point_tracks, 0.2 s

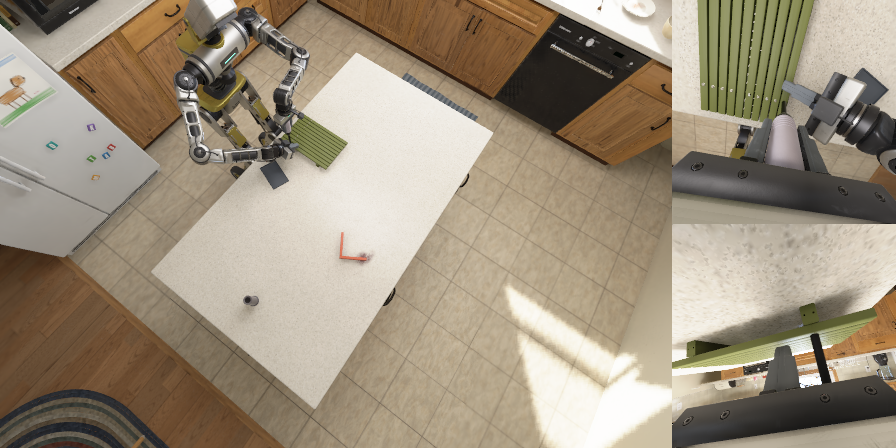R -213 -417 1495, 57 -37 74, -70 -69 19, 0. L -240 -478 1387, -4 30 95, -58 77 -26, 34. Base. Camera 1364, 4 -30 -95
0: (279.0, 148.8, 1.407)
1: (296.3, 146.0, 1.493)
2: (293.8, 143.7, 1.497)
10: (283.4, 110.1, 1.273)
11: (283.1, 130.3, 1.380)
12: (289.9, 122.9, 1.395)
base: (0.000, 0.000, 0.000)

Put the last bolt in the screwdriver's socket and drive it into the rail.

0: (279.1, 148.9, 1.407)
1: (296.4, 146.1, 1.493)
2: (293.8, 143.8, 1.497)
10: (283.6, 110.8, 1.277)
11: (284.0, 130.2, 1.386)
12: (289.6, 124.2, 1.397)
